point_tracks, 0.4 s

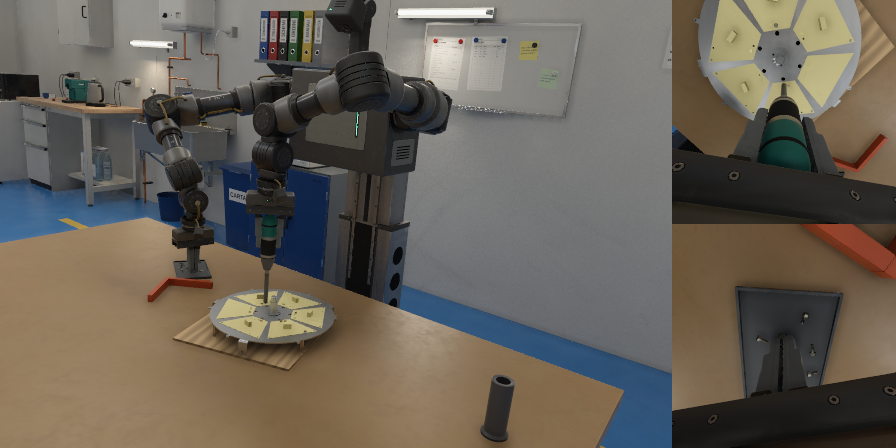R -421 129 1598, -7 96 27, -79 11 -60, 2. L -161 43 1291, -8 96 26, -99 -5 -14, 36. Base. Camera 1353, 7 -96 -26
0: (192.2, 227.9, 1.566)
1: (195.6, 266.3, 1.605)
2: (188.7, 267.4, 1.592)
10: (269.9, 191.8, 1.259)
11: (255.7, 240.6, 1.287)
12: (279.2, 241.5, 1.294)
base: (0.000, 0.000, 0.000)

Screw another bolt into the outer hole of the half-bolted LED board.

0: (192.1, 228.3, 1.566)
1: (195.3, 266.7, 1.605)
2: (188.8, 267.8, 1.593)
10: (269.9, 193.8, 1.260)
11: (263.2, 242.8, 1.290)
12: (271.6, 243.1, 1.293)
